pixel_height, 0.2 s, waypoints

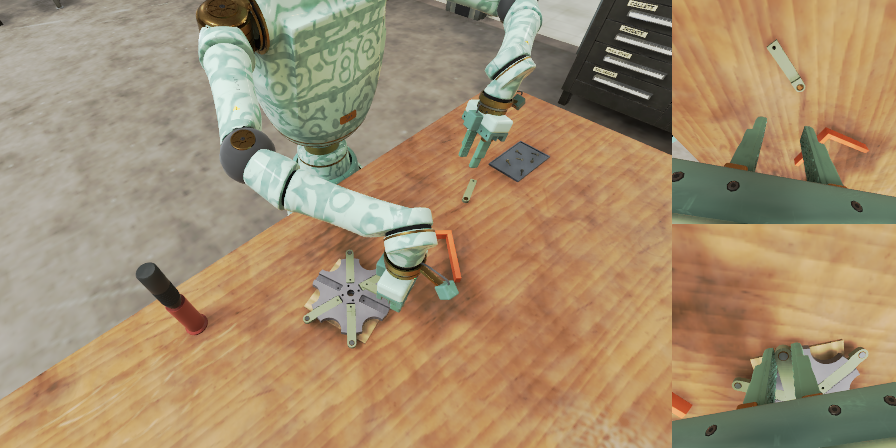R 78 639 302, -1 100 -7, -52 -6 -85, 17. L 282 587 647, -21 96 -17, 26 -11 -96, 39. Base. Camera 712, -6 79 62, 100 7 0

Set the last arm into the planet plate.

R395308054497498505483 L472160108512469496500
